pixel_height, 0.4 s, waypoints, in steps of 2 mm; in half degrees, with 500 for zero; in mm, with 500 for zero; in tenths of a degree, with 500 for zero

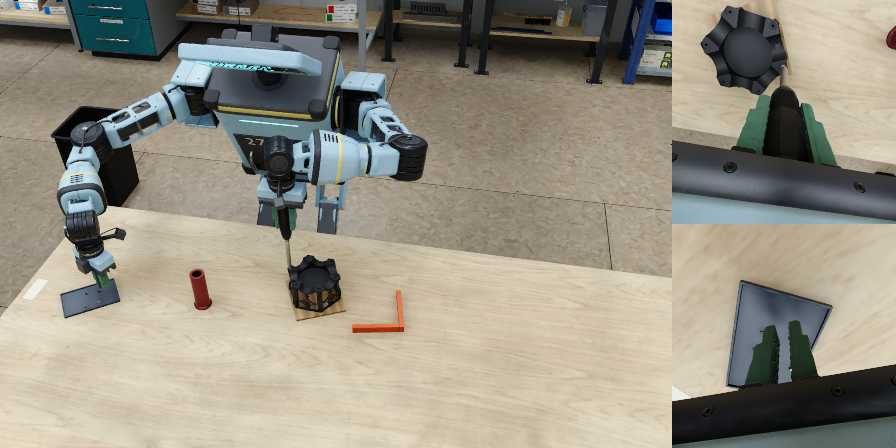R -669 1298 1342, 0 100 0, 80 0 -60, 12. L -158 1095 1337, 0 100 1, -97 0 23, 28. Base. Camera 2098, -2 64 77, 100 3 0

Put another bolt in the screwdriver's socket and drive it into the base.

R102283401500440500500 L285223502500500500472 B500500500
